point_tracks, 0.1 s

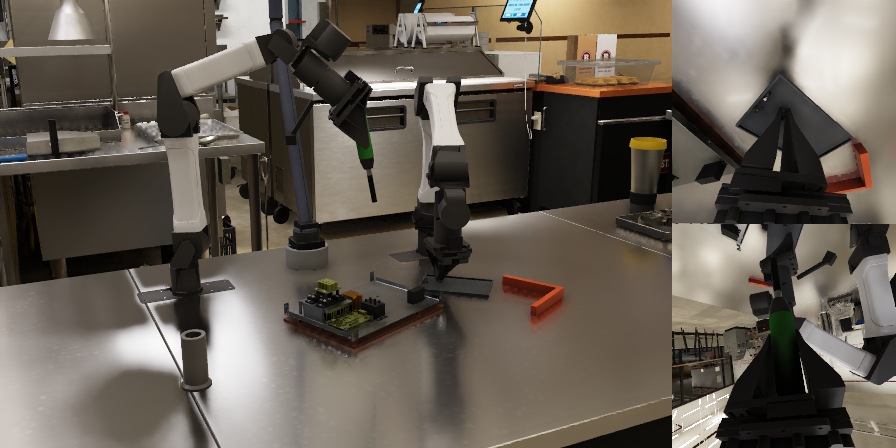R 54 -162 1457, 77 61 19, -3 -26 96, 30. L 222 111 1583, 1 96 27, 98 -7 20, 7. Camera 1307, -2 -96 -26
0: (315.1, 102.8, 1.434)
1: (362.8, 143.4, 1.433)
2: (361.1, 139.4, 1.482)
10: (439.4, 220.8, 1.551)
11: (443.9, 273.8, 1.586)
12: (432.1, 274.9, 1.580)

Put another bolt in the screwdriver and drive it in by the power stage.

0: (315.2, 102.8, 1.434)
1: (362.7, 143.1, 1.438)
2: (361.3, 139.9, 1.477)
10: (439.3, 221.7, 1.552)
11: (443.8, 274.8, 1.587)
12: (432.0, 275.9, 1.581)
